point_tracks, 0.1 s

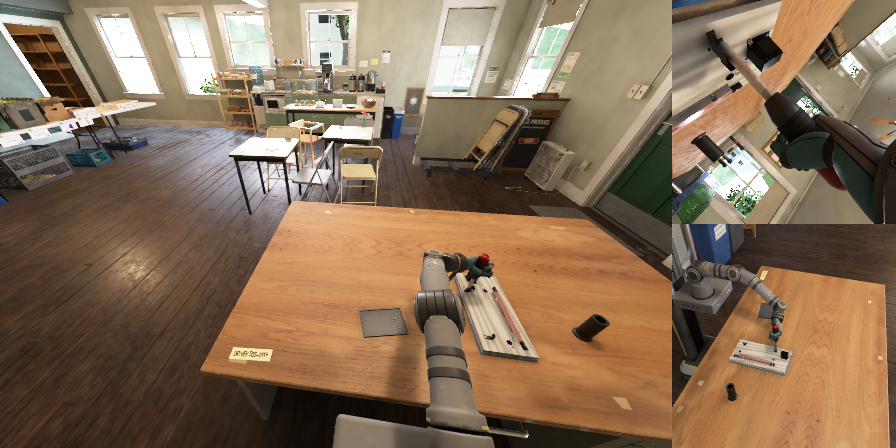R 539 167 749, 79 41 -45, 60 -43 68, 0, tips 30 55 85, 16 30 60, 5 29 59. Base. Camera 732, 0 -80 -59
0: (458.9, 256.0, 0.803)
1: (496.0, 274.7, 0.742)
2: (496.7, 271.3, 0.755)
3: (0.030, 0.055, 0.085)
4: (0.016, 0.030, 0.060)
5: (0.005, 0.029, 0.059)
base: (0.000, 0.000, 0.000)

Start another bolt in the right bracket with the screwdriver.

0: (458.3, 256.9, 0.806)
1: (495.4, 275.5, 0.744)
2: (496.1, 272.0, 0.757)
3: (0.028, 0.061, 0.082)
4: (0.018, 0.037, 0.045)
5: (0.005, 0.039, 0.046)
